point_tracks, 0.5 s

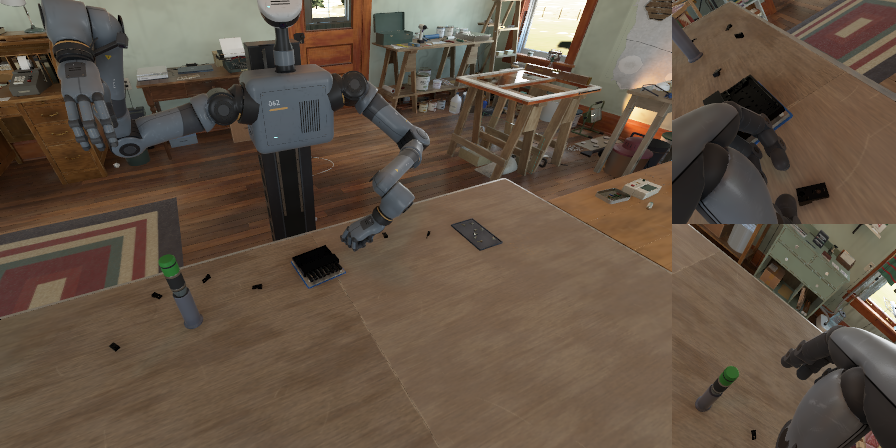R -478 -196 694, 1 80 60, 38 56 -74, 96, tips 17 -13 122, 29 106 123, 6 107 125, -18 107 121. L 71 66 1071, -2 65 76, 95 -22 22, 11, tips 17 -28 108, 26 -65 109, 6 -44 74, -13 -40 67. Base. Camera 722, -2 -80 -60
0: (81.4, 69.0, 0.622)
1: (111.9, 121.4, 0.737)
2: (104.8, 140.5, 0.651)
3: (0.017, -0.013, 0.122)
4: (0.029, 0.106, 0.123)
5: (0.006, 0.107, 0.125)
6: (-0.018, 0.107, 0.121)
10: (359.7, 218.9, 0.980)
11: (361.1, 242.0, 1.074)
12: (352.3, 244.2, 1.068)
13: (0.017, -0.028, 0.108)
14: (0.026, -0.065, 0.109)
15: (0.006, -0.044, 0.074)
16: (-0.013, -0.040, 0.067)
base: (0.000, 0.000, 0.000)

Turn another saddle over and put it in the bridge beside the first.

0: (81.5, 68.9, 0.622)
1: (111.9, 121.3, 0.737)
2: (104.8, 140.4, 0.652)
4: (0.029, 0.106, 0.124)
10: (361.7, 230.6, 0.970)
11: (361.0, 243.0, 1.083)
12: (352.3, 245.5, 1.077)
13: (0.017, -0.027, 0.108)
16: (-0.013, -0.040, 0.066)
